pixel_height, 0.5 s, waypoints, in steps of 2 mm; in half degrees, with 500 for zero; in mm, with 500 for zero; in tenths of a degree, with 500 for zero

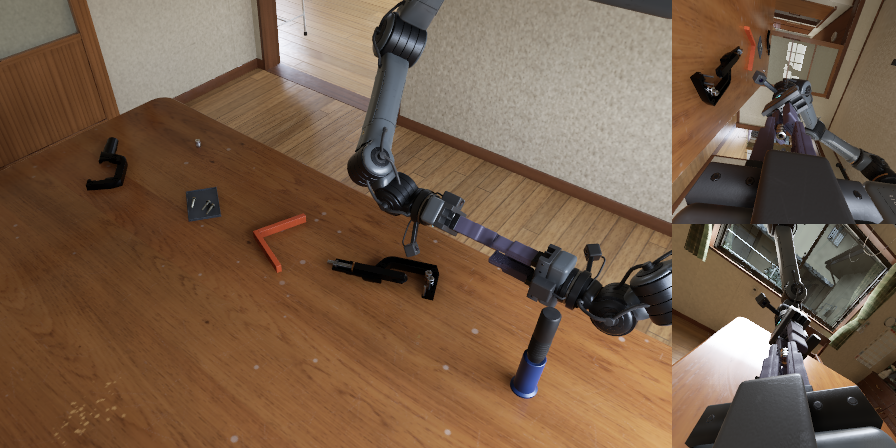R 278 709 759, 77 0 -64, -45 -70 -55, 13. L 290 713 729, -77 0 64, 0 -100 0, 27. Base. Camera 1664, 0 66 75, 100 0 0

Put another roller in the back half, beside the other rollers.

R487239476509503498487 L525264475500500500500 B500500500
